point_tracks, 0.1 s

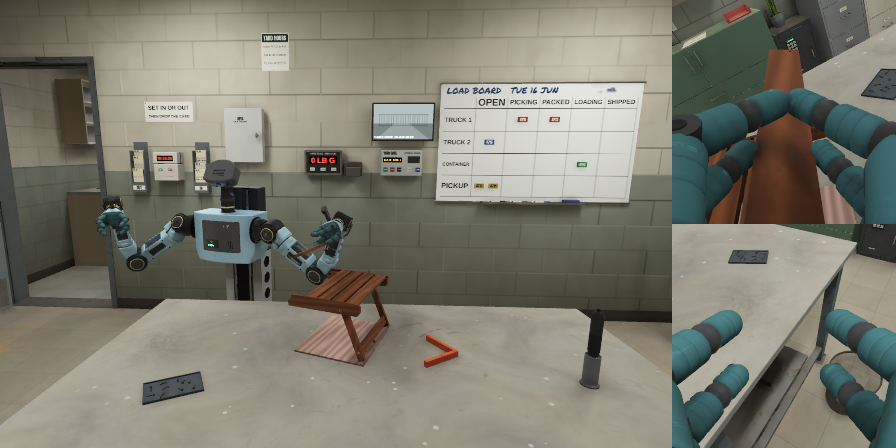R -883 20 1576, 43 48 -76, -89 8 -45, 45, tips 18 -31 131, 19 31 131, -19 31 131, -19 -31 131. L -52 51 1368, -34 28 -90, -85 30 42, 0, tips 19 8 127, 19 -5 126, -19 -23 131, -19 24 131. Base. Camera 625, 0 -98 -18
0: (112.2, 214.0, 1.667)
1: (121.4, 227.5, 1.590)
2: (102.6, 228.9, 1.561)
3: (0.018, -0.031, 0.131)
4: (0.019, 0.031, 0.131)
5: (-0.019, 0.031, 0.131)
6: (-0.019, -0.031, 0.131)
10: (332.2, 227.7, 1.475)
11: (317.5, 238.7, 1.372)
12: (322.4, 237.0, 1.363)
13: (0.019, 0.008, 0.127)
14: (0.019, -0.005, 0.126)
15: (-0.019, -0.023, 0.131)
16: (-0.019, 0.024, 0.131)
base: (0.000, 0.000, 0.000)

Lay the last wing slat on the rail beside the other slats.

0: (112.2, 214.0, 1.667)
1: (121.5, 227.5, 1.590)
2: (102.6, 228.9, 1.561)
10: (331.3, 233.1, 1.475)
11: (316.7, 245.3, 1.373)
12: (321.6, 243.9, 1.364)
13: (0.019, 0.006, 0.126)
14: (0.019, -0.001, 0.124)
15: (-0.019, -0.001, 0.123)
16: (-0.019, 0.001, 0.123)
